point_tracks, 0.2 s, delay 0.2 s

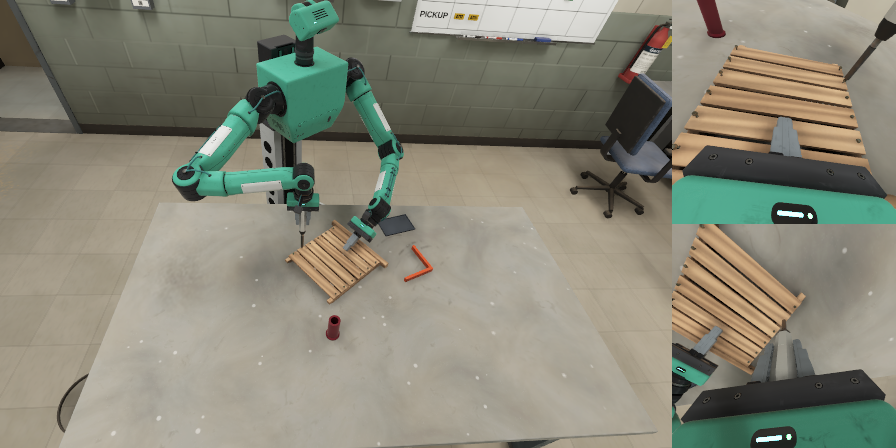R -123 -11 1291, -9 69 72, -99 -2 -10, 27. L 43 95 1408, -64 77 -2, -69 -56 46, 0. Base. Camera 1127, 8 -68 -73
0: (302.3, 195.9, 1.205)
1: (308.0, 220.2, 1.293)
2: (295.3, 219.9, 1.289)
10: (364.7, 223.7, 1.410)
11: (344.0, 245.1, 1.412)
12: (347.4, 248.0, 1.403)
base: (0.000, 0.000, 0.000)

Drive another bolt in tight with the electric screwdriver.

0: (302.3, 197.2, 1.208)
1: (306.3, 221.3, 1.296)
2: (297.1, 221.1, 1.292)
10: (364.4, 224.8, 1.415)
11: (343.9, 246.3, 1.420)
12: (347.4, 249.2, 1.411)
